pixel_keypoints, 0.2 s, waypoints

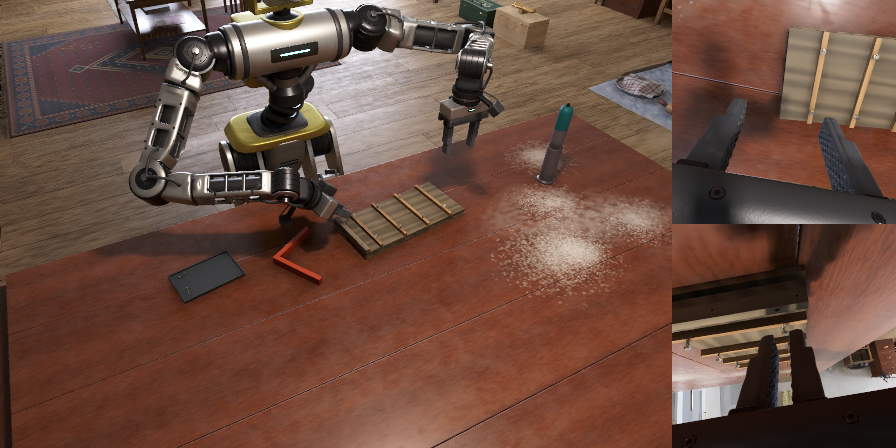R 18 -30 1299, 61 26 75, -58 -50 64, 11. L 300 -194 1303, 1 76 65, -90 28 -32, 60. Base. Camera 880, -1 -76 -65

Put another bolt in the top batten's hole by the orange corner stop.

R460449481497484477487476483 L628314500 B500500500
